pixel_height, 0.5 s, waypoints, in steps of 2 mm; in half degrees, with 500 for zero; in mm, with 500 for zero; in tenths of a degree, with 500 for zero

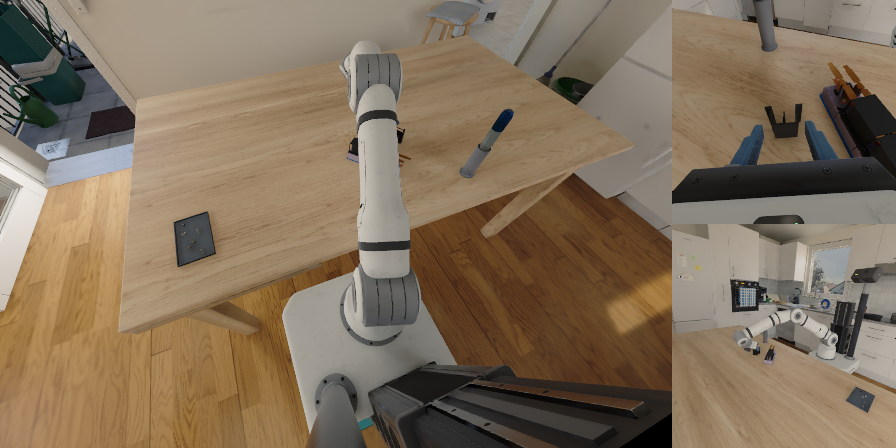R 191 517 702, 61 63 -48, -62 0 -78, 54. Base. Camera 1338, 0 86 51, 100 0 0

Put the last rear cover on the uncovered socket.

R393136395500500499500
